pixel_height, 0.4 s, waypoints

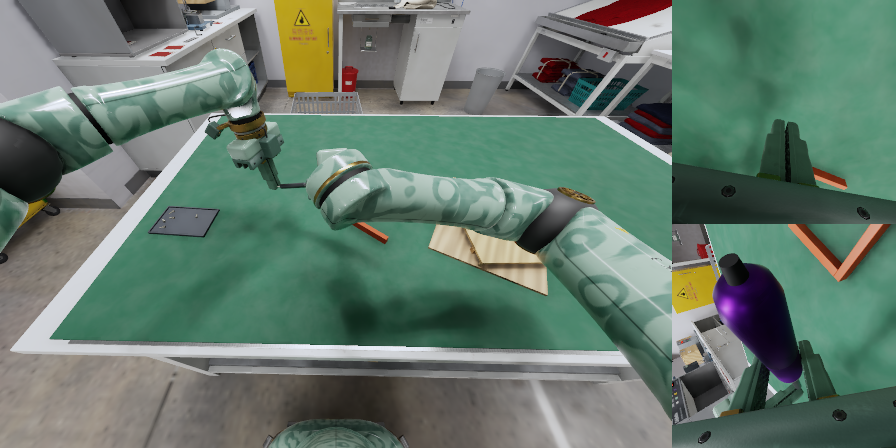R -14 295 358, -13 60 79, 10 80 -59, 31. L -147 340 416, 15 99 -6, 41 0 91, 2. Base. Head 0 50. Camera 457, 0 76 65, 100 0 0

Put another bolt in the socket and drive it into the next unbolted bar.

R327183161500501500470 L273182117500500500498 B500500500
